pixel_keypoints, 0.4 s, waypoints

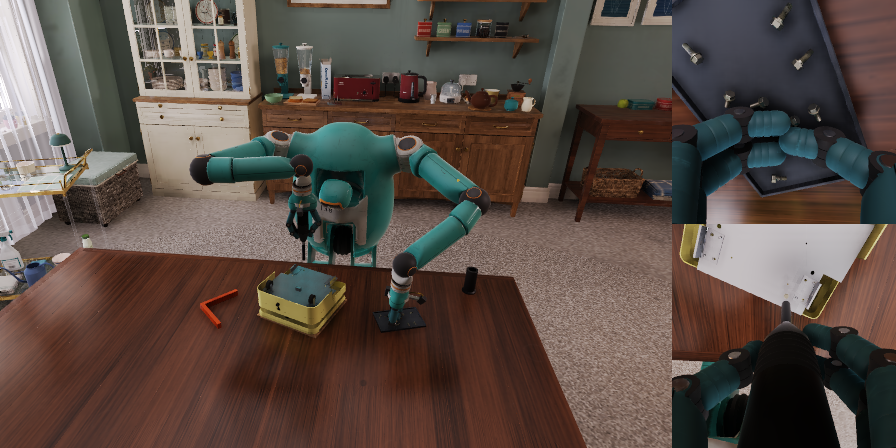R -105 29 1453, 0 87 50, -100 -1 0, 22, tips 0 -20 145, 12 21 147, -12 18 146. L 183 308 1415, -7 81 58, -31 53 -79, 0, tips 0 6 128, 12 -5 130, -12 -6 130. Base. Camera 922, 1 -89 -46

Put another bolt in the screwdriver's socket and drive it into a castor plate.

R466463500472512500463511500t500530485i500472487m500478491 L561601499t500499499i500501500m500501500 B500500500
